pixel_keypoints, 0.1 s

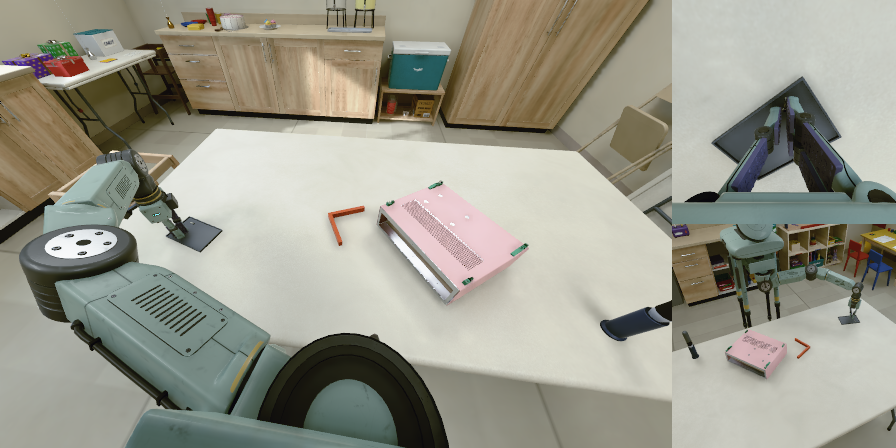R -500 26 713, 0 66 75, -49 -66 57, 6. Base. Camera 574, 0 -66 -75

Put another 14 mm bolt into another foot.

R321470501343514505343509497
